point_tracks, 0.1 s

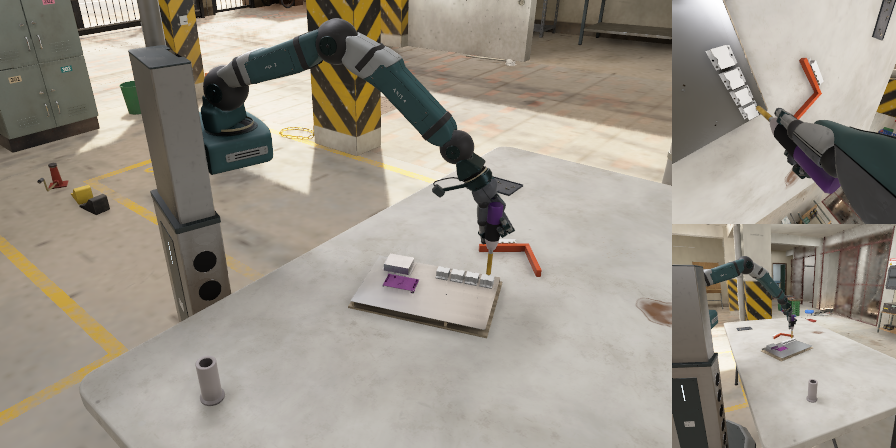R 387 35 1272, 35 83 -44, 51 23 83, 0, tips 71 93 78, 22 51 87, 5 43 74. Base. Camera 815, -4 -88 -48
0: (483.0, 195.4, 1.326)
1: (506.8, 237.6, 1.264)
2: (509.1, 239.5, 1.281)
3: (0.071, 0.093, 0.078)
4: (0.022, 0.051, 0.087)
5: (0.005, 0.043, 0.074)
base: (0.000, 0.000, 0.000)

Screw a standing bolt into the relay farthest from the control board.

0: (483.3, 195.8, 1.326)
1: (507.0, 238.1, 1.264)
2: (509.3, 239.9, 1.281)
3: (0.064, 0.096, 0.079)
4: (0.022, 0.050, 0.082)
5: (0.005, 0.044, 0.067)
